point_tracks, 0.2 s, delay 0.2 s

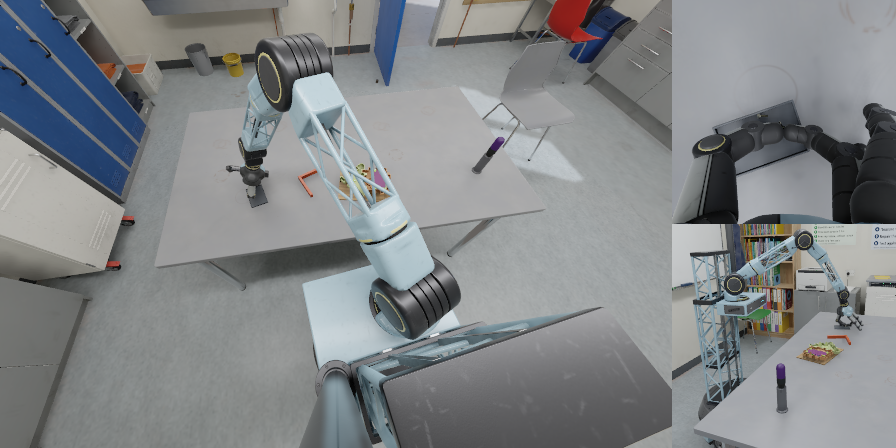R -392 -161 1072, -31 43 85, -5 -90 44, 0, tips 0 -12 158, 30 108 169, 0 9 160, -30 111 168. Base. Camera 875, 0 -48 -88
0: (251.8, 173.1, 0.970)
1: (251.7, 190.6, 1.068)
2: (252.2, 187.1, 1.076)
3: (0.000, -0.012, 0.158)
4: (0.030, 0.108, 0.169)
5: (0.000, 0.009, 0.160)
6: (-0.030, 0.111, 0.168)
base: (0.000, 0.000, 0.000)

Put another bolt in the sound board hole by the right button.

0: (251.4, 171.6, 0.965)
1: (251.3, 189.5, 1.062)
2: (251.8, 186.0, 1.071)
3: (0.000, -0.011, 0.157)
5: (0.000, 0.006, 0.159)
6: (-0.030, 0.108, 0.169)
